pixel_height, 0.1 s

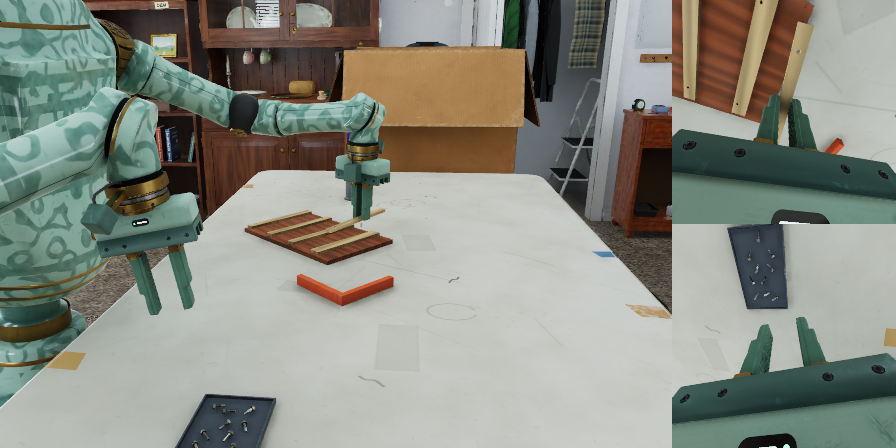R -202 300 653, 17 99 0, -98 17 -4, 30. L 51 364 1226, -1 100 0, 77 1 -63, 12. Base. Camera 458, 0 30 95, 100 1 0

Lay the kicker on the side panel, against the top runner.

R155307154500512513500 L367222068500515498488
